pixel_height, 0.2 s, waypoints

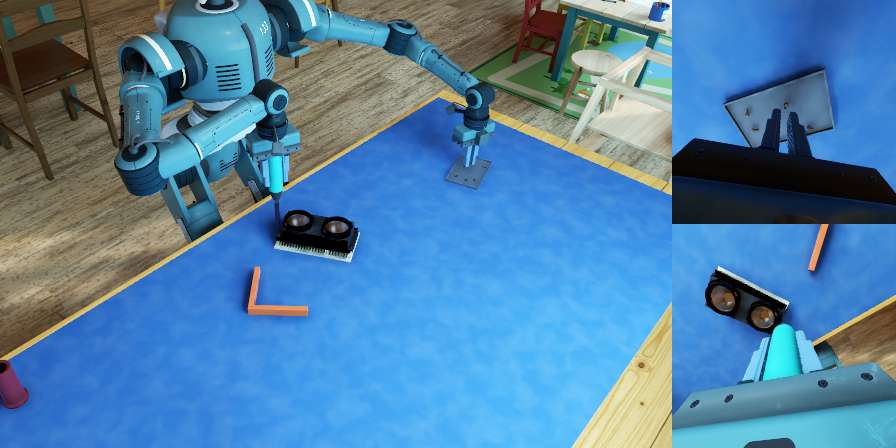R -126 856 1159, 0 100 -1, -90 0 -43, 34. L 396 1024 1481, 0 100 0, 86 0 51, 11. Base. Camera 1056, 1 65 76, 100 -2 0

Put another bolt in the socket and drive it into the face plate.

R274177201500500500466 L467161029 B500500500
